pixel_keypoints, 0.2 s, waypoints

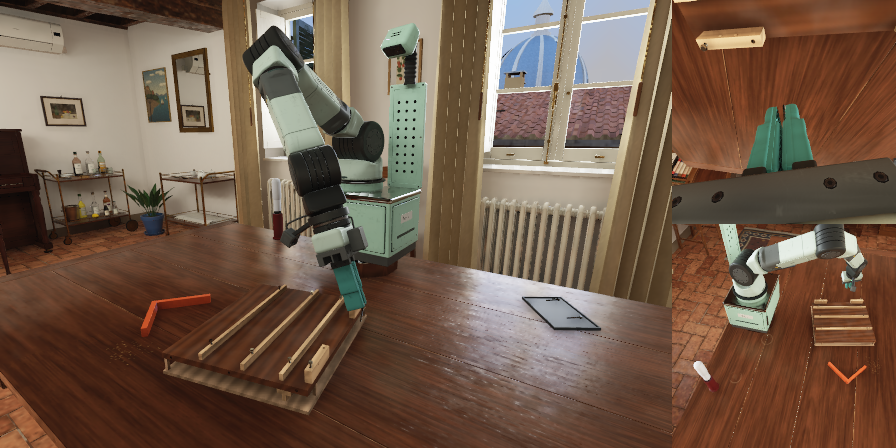R 32 126 594, 30 95 0, 28 -9 96, 7. Camera 406, -1 -97 -24

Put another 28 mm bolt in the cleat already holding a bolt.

R462522481488629484495617491
